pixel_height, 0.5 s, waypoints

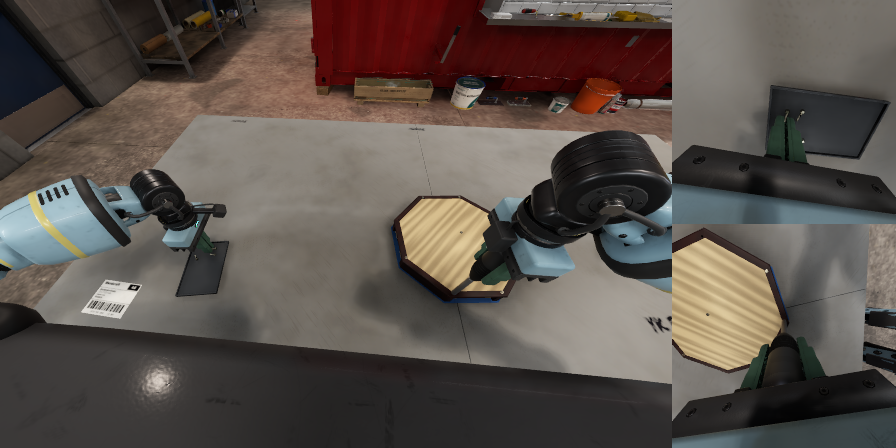R 266 363 170, 0 100 1, -8 1 -100, 36. L -345 524 303, -1 100 0, -2 0 -100, 2. Base. Head 5 54. Camera 539, 0 81 59, 100 0 0

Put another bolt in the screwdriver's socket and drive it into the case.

R486240242500500500464 L240237077497502447499 B500500500
